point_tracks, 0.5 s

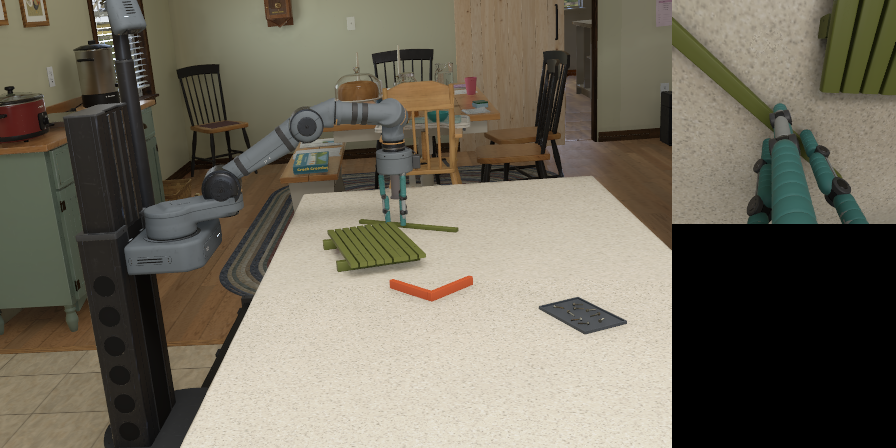R 176 -15 2250, 8 96 27, -54 26 -80, 40. Base. Camera 631, -8 -96 -27
0: (394.4, 176.6, 2.218)
1: (401.9, 215.1, 2.274)
2: (391.8, 220.5, 2.226)
base: (0.000, 0.000, 0.000)

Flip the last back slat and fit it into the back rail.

0: (394.4, 177.7, 2.219)
1: (402.0, 216.1, 2.275)
2: (391.9, 221.7, 2.227)
